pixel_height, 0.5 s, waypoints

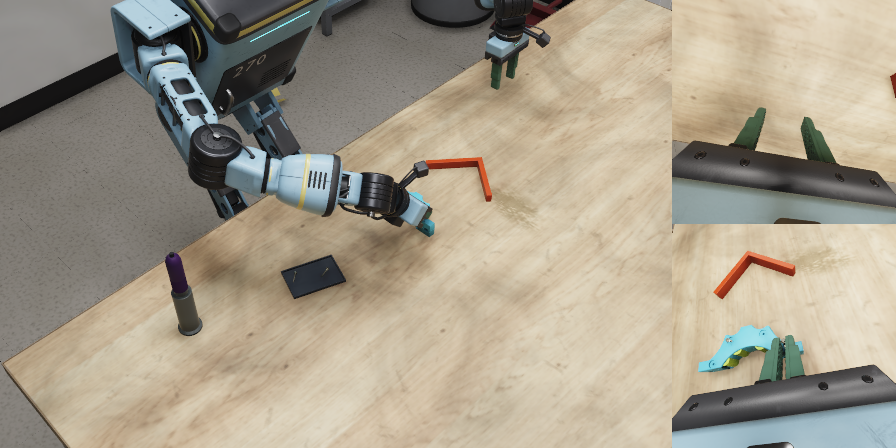R 140 1193 1235, 51 71 48, 68 0 -73, 6. L 364 1149 1648, 0 100 0, -70 0 -71, 50. Base. Camera 1251, -3 70 71, 100 4 0

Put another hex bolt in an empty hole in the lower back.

R423211057500500500494 L502077102 B500500500
